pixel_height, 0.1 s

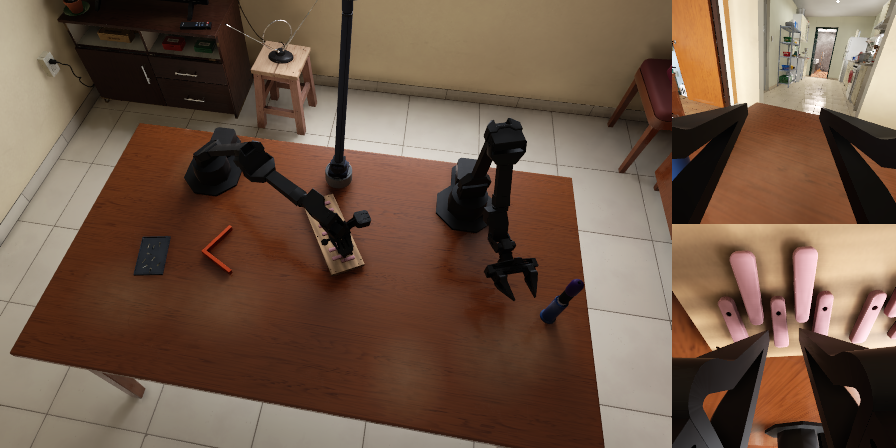R 23 1360 810, 27 96 11, -35 -1 94, 24. L 518 1238 574, 17 0 -99, -99 -1 -17, 60. Camera 1395, -1 83 55, 100 1 0

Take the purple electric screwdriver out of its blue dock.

R345243058501503501503 L530293159500493499499
